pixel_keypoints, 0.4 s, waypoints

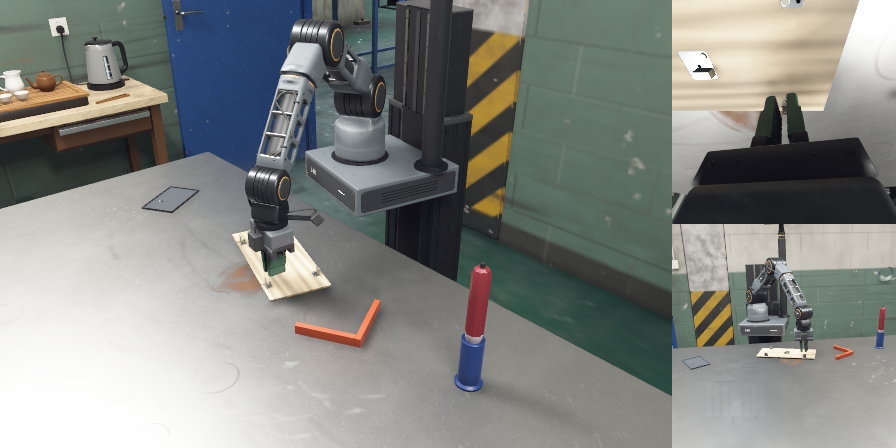R -131 90 1260, 1 88 47, 55 39 -74, 11. Base. Camera 1477, -2 -88 -47

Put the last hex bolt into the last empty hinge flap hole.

R434482497434552497441561497 B500500500
